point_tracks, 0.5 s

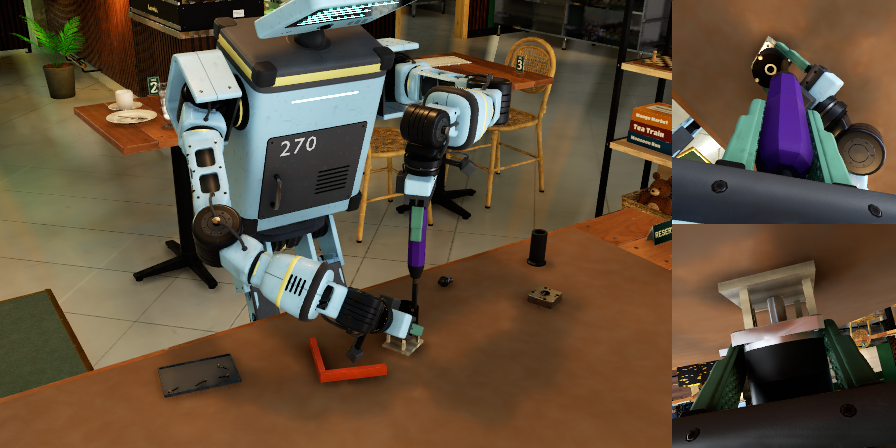R 139 210 1559, 47 25 85, -82 -22 52, 60. L 157 12 1446, -2 91 41, -24 39 -89, 32. Camera 870, -1 -91 -40
0: (377.7, 316.3, 1.457)
1: (419.3, 330.2, 1.538)
2: (385.8, 318.9, 1.580)
10: (420.9, 170.5, 1.396)
11: (414.6, 234.8, 1.422)
12: (418.5, 224.0, 1.469)

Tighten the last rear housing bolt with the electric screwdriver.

0: (377.8, 316.6, 1.458)
1: (417.9, 330.5, 1.540)
2: (387.0, 319.9, 1.579)
10: (419.1, 170.4, 1.398)
11: (413.0, 234.0, 1.427)
12: (416.5, 224.4, 1.468)
